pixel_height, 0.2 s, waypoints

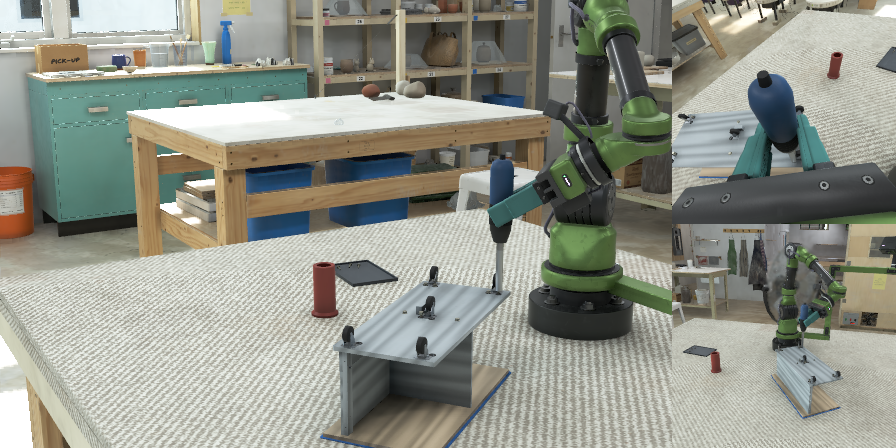R 227 294 1305, -80 53 28, 33 0 94, 32. Camera 540, 0 23 97, 100 2 0

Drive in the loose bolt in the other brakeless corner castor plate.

R501212244500500499468
